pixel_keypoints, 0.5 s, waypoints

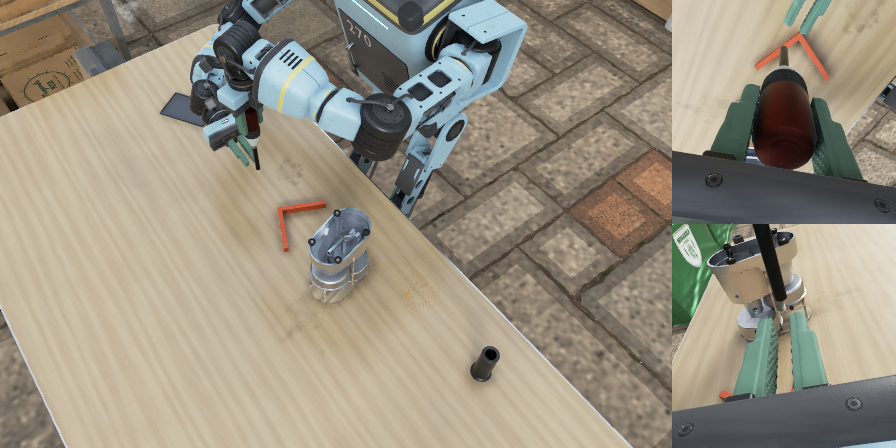R -211 -159 1447, 58 76 -28, -80 49 -33, 12. L -185 -219 1294, -1 55 83, 62 -65 43, 37. Base. Camera 1327, 0 -56 -83

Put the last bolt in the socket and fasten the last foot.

R387348500418397500407406500 L421294491434347490419365493 B500500500
